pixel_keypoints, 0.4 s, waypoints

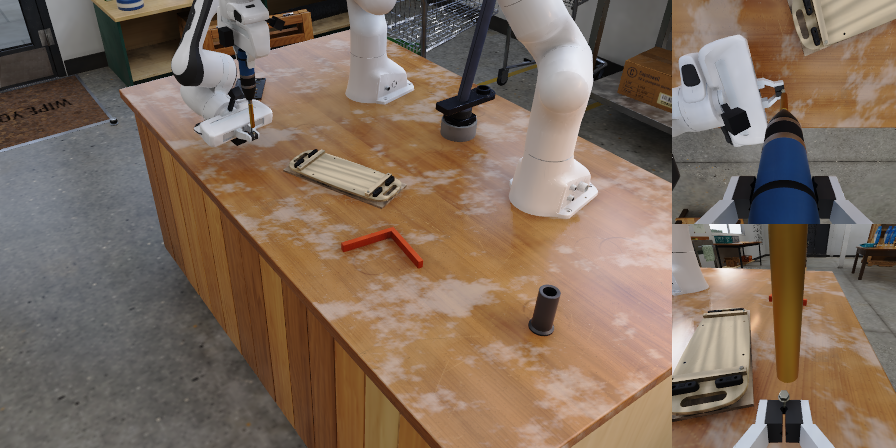R -217 -227 1664, 68 54 -50, -73 43 -53, 2. L -215 -391 1530, 2 80 60, 55 49 -68, 37. Camera 917, -2 -80 -60

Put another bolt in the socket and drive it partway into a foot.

R388336500418366499413369501 L404185507411262514408258498
